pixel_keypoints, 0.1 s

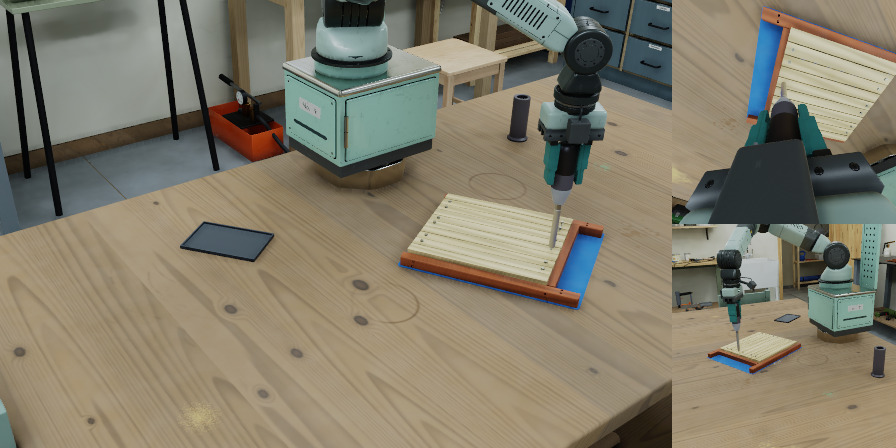R 380 -82 1341, 0 86 51, -100 1 -2, 36. Camera 778, 0 -87 -50

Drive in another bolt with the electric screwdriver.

R735328502738427502711428502
